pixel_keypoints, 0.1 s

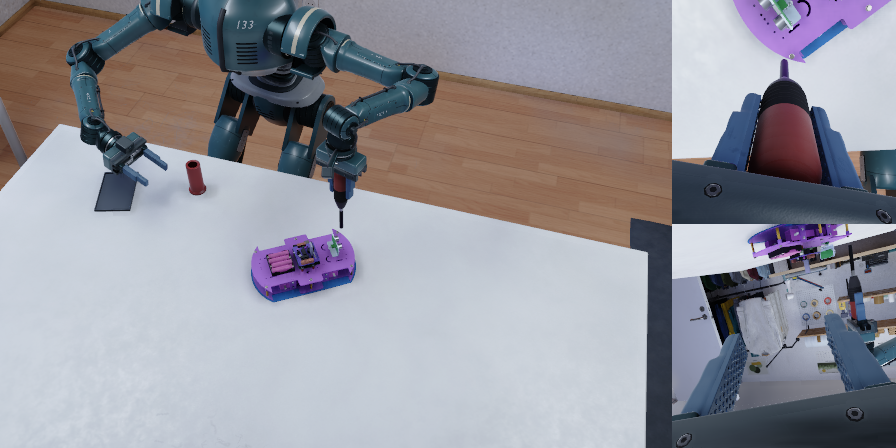R -466 -130 1787, 81 55 -20, 56 -62 56, 60. L 13 -82 1670, 1 66 75, -83 -41 38, 35. Base. Camera 1378, 0 -67 -74

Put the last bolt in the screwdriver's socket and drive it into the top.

R283386500 L504392500501445496508449504 B500500500
